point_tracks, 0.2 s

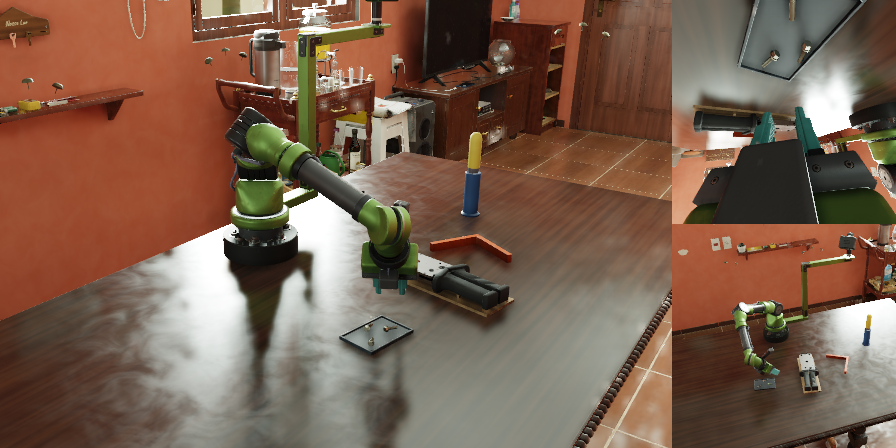R 100 112 1336, 8 50 86, -99 -4 11, 32. Camera 658, 1 -93 -36
0: (388.7, 253.7, 1.232)
1: (403.7, 284.6, 1.333)
2: (375.5, 283.3, 1.339)

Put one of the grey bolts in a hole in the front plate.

0: (380.5, 259.7, 1.227)
1: (403.0, 290.0, 1.324)
2: (375.3, 286.9, 1.337)
